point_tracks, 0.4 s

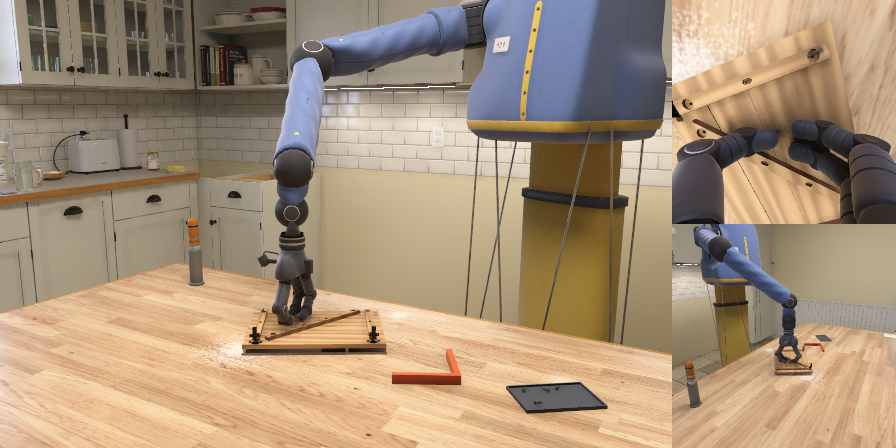R -101 229 1428, 0 98 19, 39 -17 91, 12, tips 0 -18 158, 15 17 160, -15 16 160. Base. Camera 523, 0 -98 -19
0: (291.6, 270.8, 1.406)
1: (289.1, 322.4, 1.414)
2: (295.3, 318.1, 1.443)
3: (0.000, -0.018, 0.158)
4: (0.015, 0.017, 0.160)
5: (-0.015, 0.016, 0.160)
base: (0.000, 0.000, 0.000)

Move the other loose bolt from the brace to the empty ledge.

0: (291.9, 271.1, 1.405)
1: (289.9, 322.4, 1.415)
2: (295.1, 318.8, 1.440)
3: (0.000, -0.014, 0.158)
4: (0.015, 0.013, 0.160)
5: (-0.015, 0.012, 0.160)
